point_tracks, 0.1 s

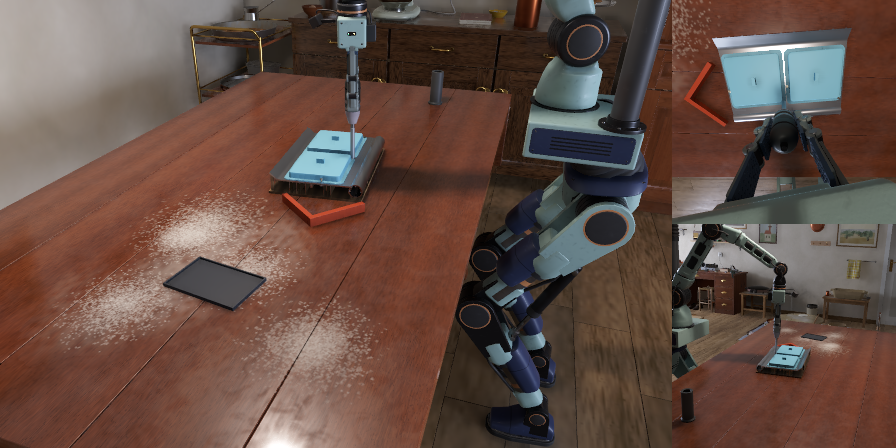R 38 -287 1255, 2 86 51, 4 -51 86, 36. Base. Camera 554, 0 -87 -49
0: (351.4, 43.4, 1.194)
1: (351.6, 101.3, 1.231)
2: (352.0, 93.6, 1.279)
base: (0.000, 0.000, 0.000)

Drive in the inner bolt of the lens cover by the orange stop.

0: (351.3, 44.5, 1.195)
1: (351.6, 101.6, 1.236)
2: (351.9, 95.2, 1.276)
